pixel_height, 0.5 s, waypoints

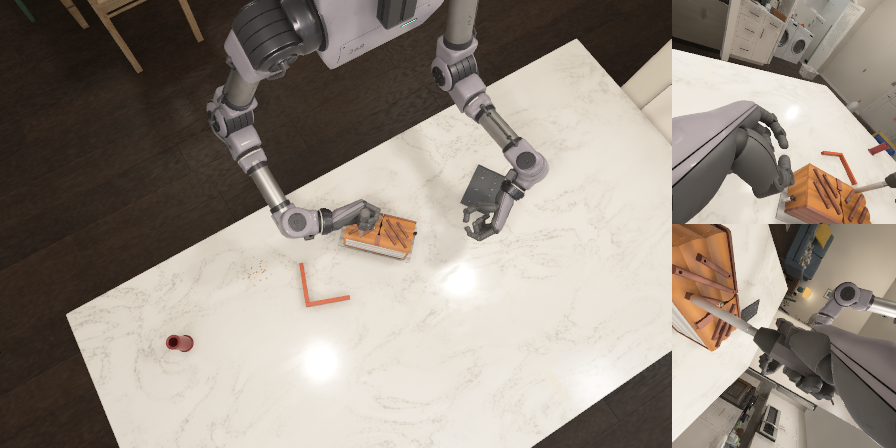R 110 1106 313, 84 23 -49, 49 6 87, 0, tips 63 97 78, 21 35 78, 5 29 63, -10 29 61, -27 41 72. L 334 1155 345, -88 46 -9, -22 -22 95, 1, tips 15 -35 109, 22 -58 110, 5 -44 74, -11 -40 66, -27 -38 59. Base. Camera 1358, 0 96 29, 100 0 0

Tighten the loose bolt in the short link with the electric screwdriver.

R380231250499499499500t502498502i500499495m500502498r500502498l500500498 L463224203500500500499t500500500i500501500m500500500r500500500l500500500 B500500500
